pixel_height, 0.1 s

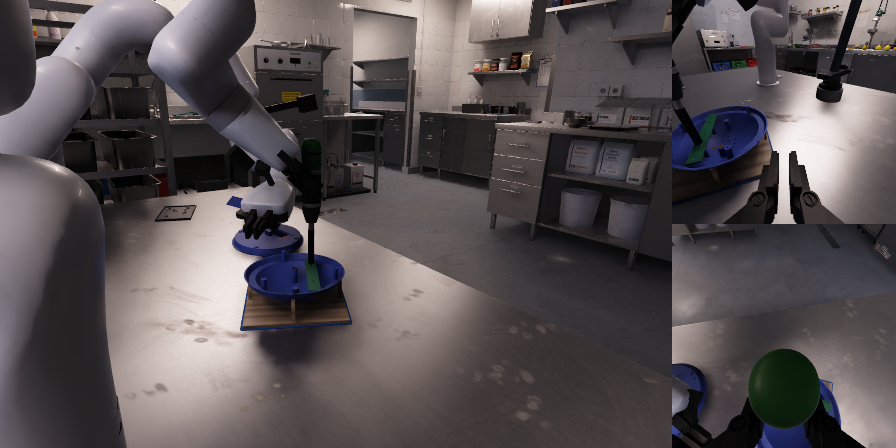R -54 134 670, 65 72 26, 38 -1 -92, 33. L -160 252 776, -18 24 -96, -98 0 18, 10. Camera 343, 0 30 95, 100 -1 0

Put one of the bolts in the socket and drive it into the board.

R301179208501500499467 L254226091500500500500
